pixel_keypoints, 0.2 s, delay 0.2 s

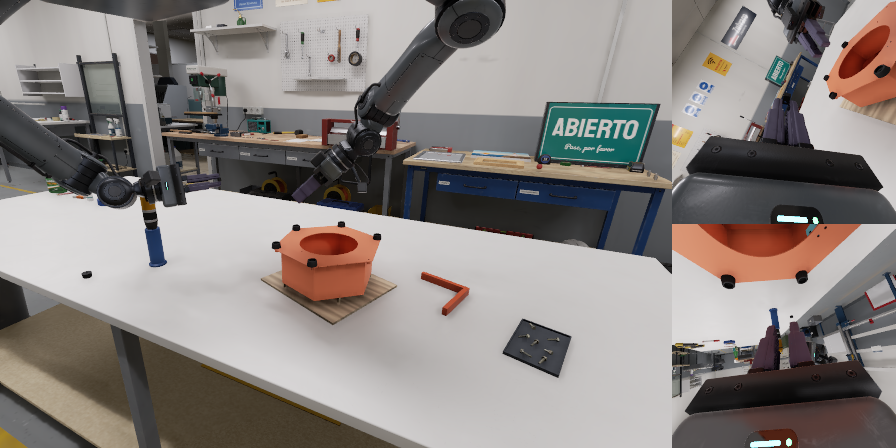R -91 -72 857, -75 62 22, -3 31 -95, 18. L -300 -107 849, 90 -19 40, 16 98 10, 8. Base. Camera 1221, 2 -94 -33

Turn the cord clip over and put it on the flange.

R485408493441437478443451490 L332443506385437504384426505 B500500500
